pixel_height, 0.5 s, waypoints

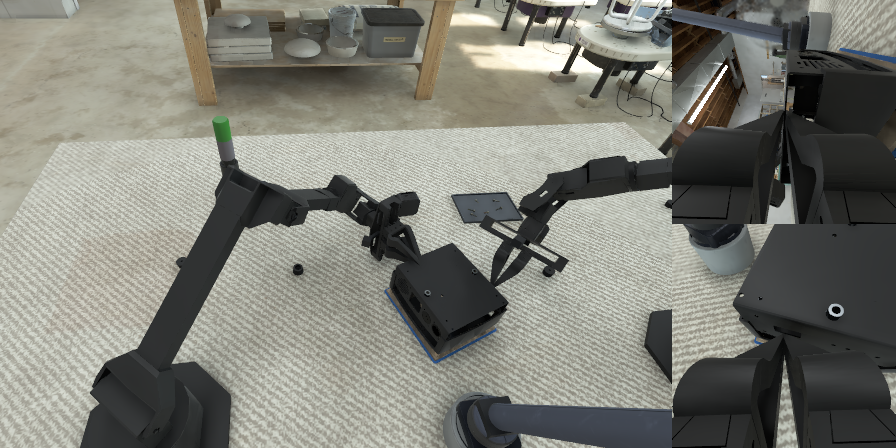R 311 554 383, -45 74 -50, -74 1 68, 0. L 176 536 421, 60 -2 -80, 1 100 -1, 1. Camera 625, 3 73 68, 100 -5 0

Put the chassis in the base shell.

R490285071500500500500 L417259089500500500499
